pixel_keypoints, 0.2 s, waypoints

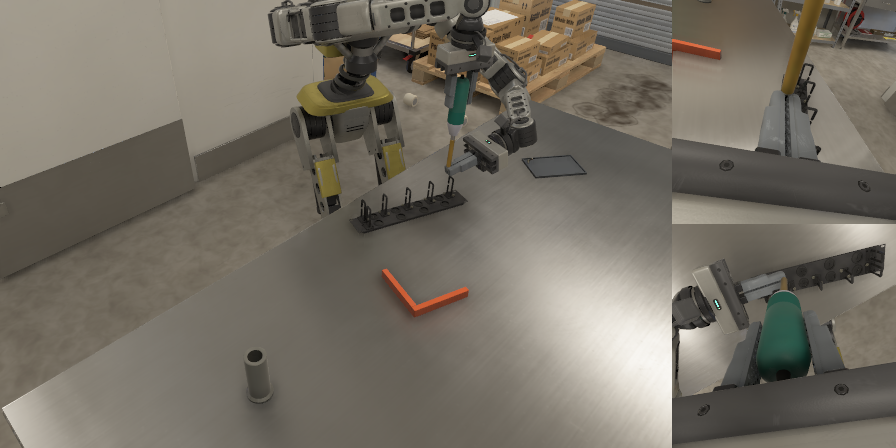R 263 -267 1180, 0 79 62, -91 25 -32, 36. L 272 -129 1295, -88 45 -18, -43 -56 71, 2. Base. Camera 1590, 0 -78 -62

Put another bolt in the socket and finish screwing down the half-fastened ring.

R628234501629313500612319503 L655385500612415498615419502 B500500500
